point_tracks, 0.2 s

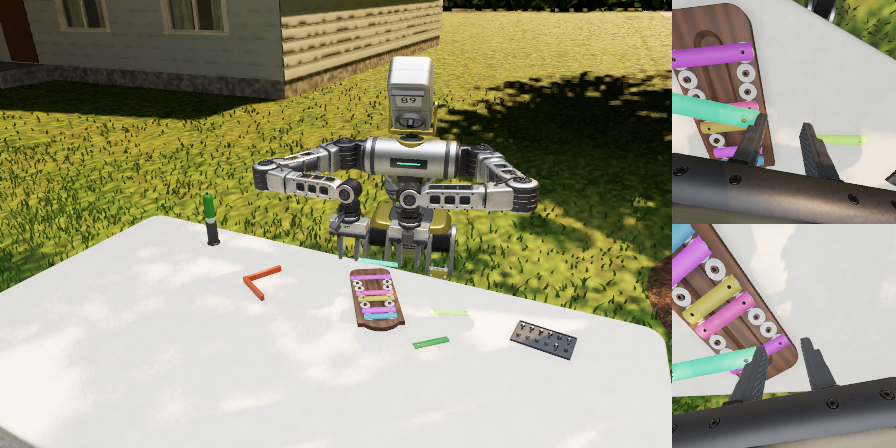R 39 94 1479, 1 90 44, -96 -11 25, 38. L 211 111 1434, 4 90 42, 96 8 -26, 38. Base. Camera 835, -2 -90 -43
0: (348.1, 218.3, 1.426)
1: (357.3, 255.6, 1.472)
2: (338.5, 253.1, 1.486)
10: (408.6, 224.0, 1.383)
11: (417.5, 262.2, 1.427)
12: (397.5, 260.1, 1.442)
base: (0.000, 0.000, 0.000)

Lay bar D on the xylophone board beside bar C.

0: (346.1, 226.2, 1.432)
1: (356.5, 262.4, 1.480)
2: (336.7, 261.6, 1.487)
10: (404.5, 227.8, 1.415)
11: (412.9, 264.5, 1.463)
12: (392.6, 263.5, 1.470)
